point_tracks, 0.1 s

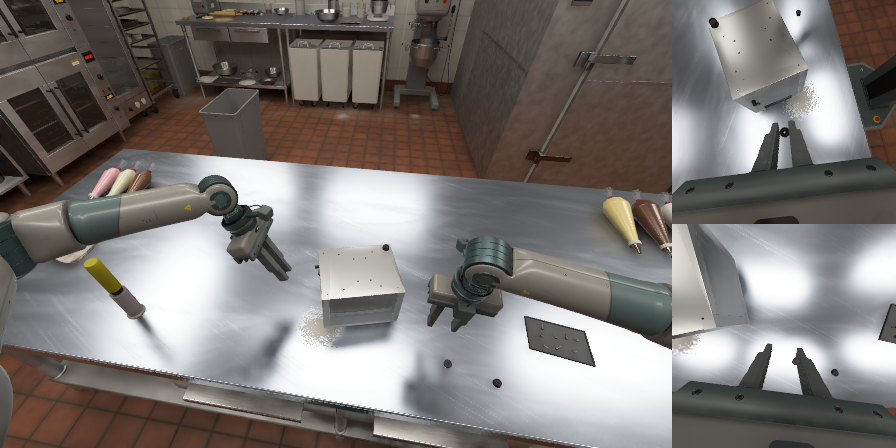R 252 233 682, -1 65 76, 97 18 -15, 43. L -133 122 736, 42 70 58, -16 68 -71, 17. Camera 750, 0 -72 -69
0: (458.8, 298.6, 0.591)
1: (428.1, 318.5, 0.687)
2: (455.7, 324.8, 0.678)
10: (255.8, 239.6, 0.667)
11: (280.8, 276.9, 0.723)
12: (285.0, 265.2, 0.749)

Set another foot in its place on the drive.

0: (465.7, 322.7, 0.604)
1: (434.7, 340.4, 0.698)
2: (464.3, 350.6, 0.681)
10: (279.2, 221.1, 0.671)
11: (302.7, 258.5, 0.730)
12: (305.4, 249.5, 0.752)
